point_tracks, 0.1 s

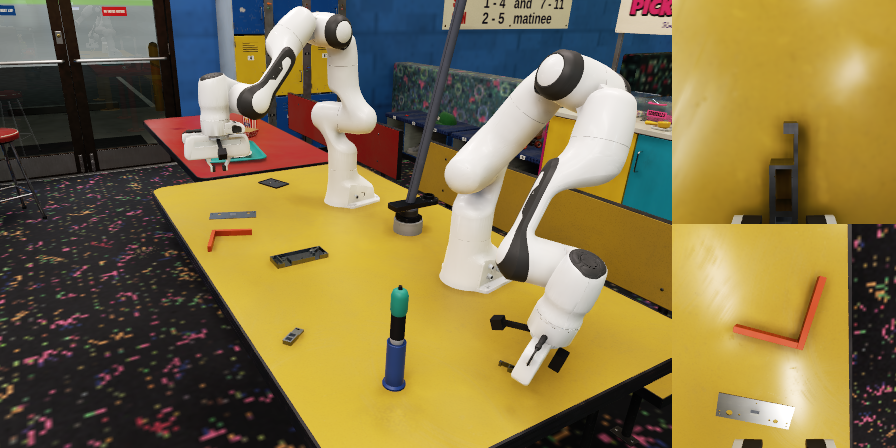R -372 -180 1641, -1 92 38, -93 13 -34, 24. L 399 306 1082, -21 84 51, 60 -30 74, 24. Camera 711, 1 -92 -39
0: (214.8, 128.7, 1.595)
1: (224.7, 165.7, 1.648)
2: (210.9, 167.0, 1.633)
10: (549.6, 326.9, 1.021)
11: (529.0, 363.8, 1.098)
12: (522.1, 374.5, 1.065)

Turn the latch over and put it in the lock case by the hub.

10: (549.6, 326.9, 1.021)
11: (527.2, 366.6, 1.089)
12: (524.0, 371.5, 1.074)
